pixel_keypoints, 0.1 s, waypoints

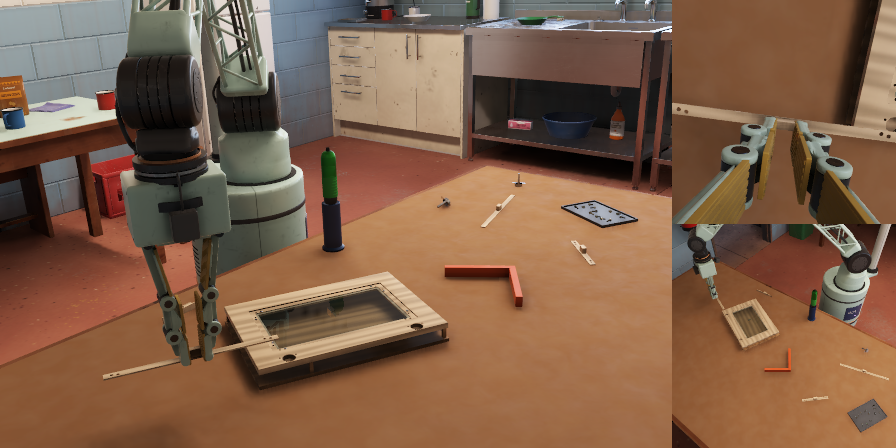R -192 161 947, 4 94 35, 92 -17 34, 17. Base. Camera 574, -5 -94 -35

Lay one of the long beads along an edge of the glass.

R413527536414647539427642533 B500500500
